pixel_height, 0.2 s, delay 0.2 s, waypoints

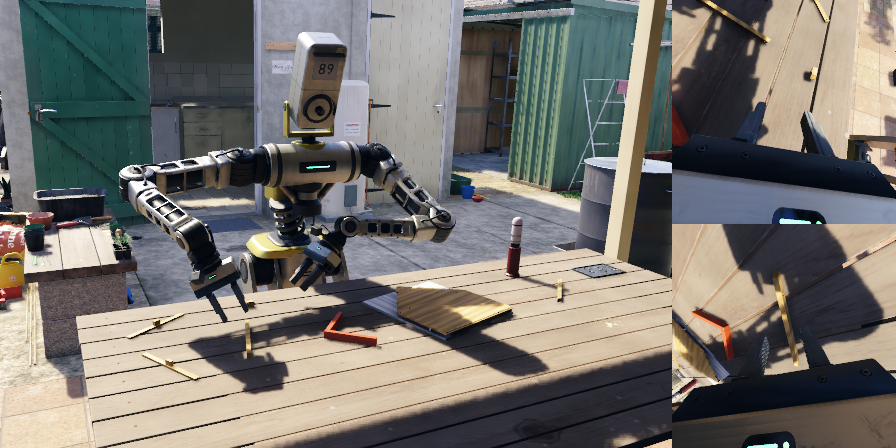R -226 585 1388, 45 89 1, -89 44 -14, 45. L -85 599 1636, -62 69 -37, -52 0 86, 50. Base. Camera 666, 1 25 97, 100 -3 0

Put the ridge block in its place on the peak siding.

R233311080 L280287044494507510495 B500500500
